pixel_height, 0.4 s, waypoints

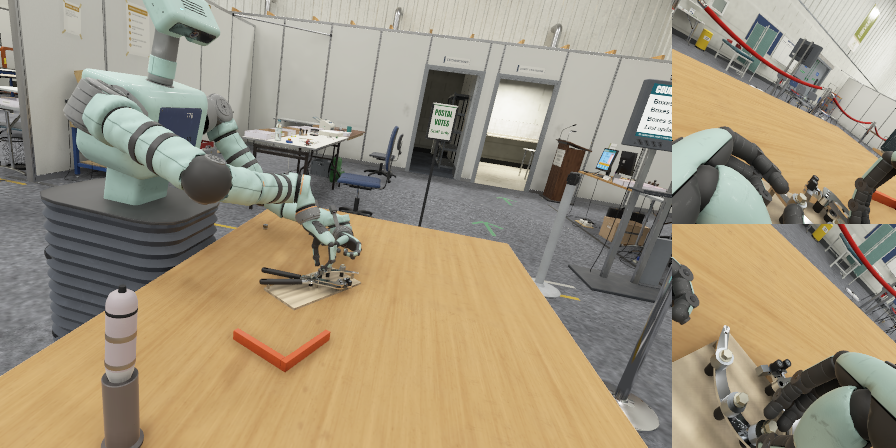R 17 398 903, 0 100 0, 80 0 -60, 10, tips 12 28 104, 20 51 105, 5 52 105. L 70 396 982, -45 18 -88, -89 0 45, 5, tips 15 -27 91, 15 -52 92, 6 -36 62. Base. Camera 449, 4 30 95, 99 -14 0

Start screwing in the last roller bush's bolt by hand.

R320263051500476500503t500498500i500502501m500501500 L340253053500500500501t500500500i500500500m500500500 B500501500
